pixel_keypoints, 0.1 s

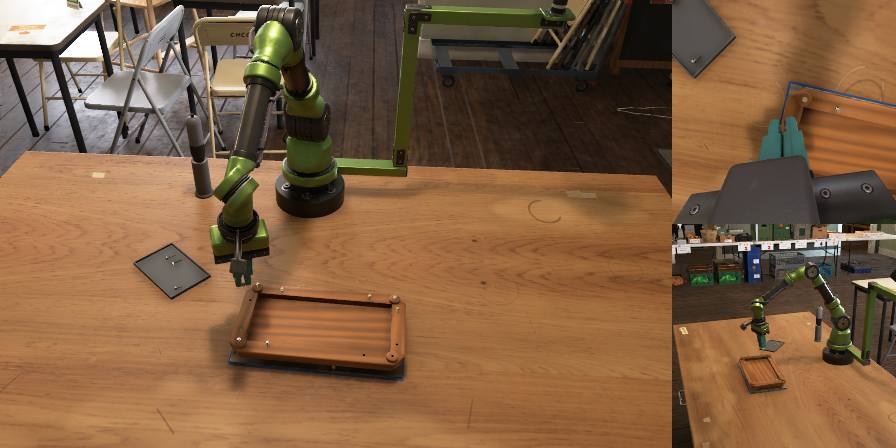R -174 98 1065, -7 70 71, 96 -15 25, 6. Camera 830, 1 -79 -61

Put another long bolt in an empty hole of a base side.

R427509491425591478436586479
